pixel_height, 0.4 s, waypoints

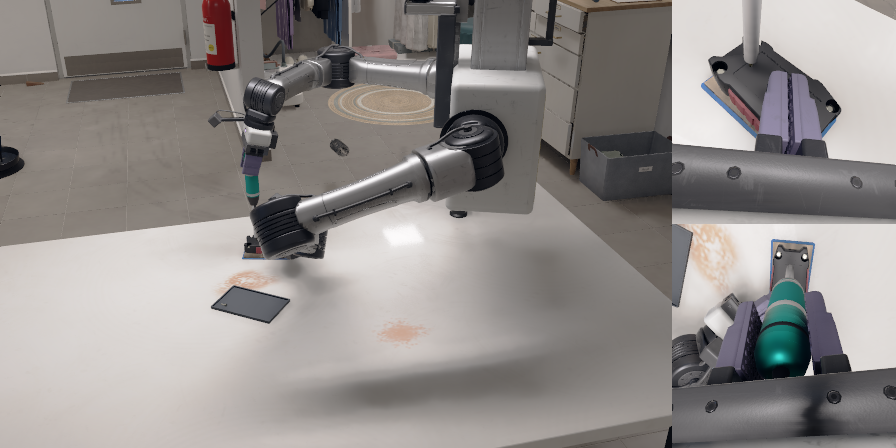R -216 715 1666, -26 96 -6, -20 1 98, 32. L -166 891 1645, -54 34 77, 82 0 57, 1. Base. Camera 948, -1 46 89, 100 2 0

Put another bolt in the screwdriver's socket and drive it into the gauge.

R249168227500500500468 L274237053499500499504 B500500500
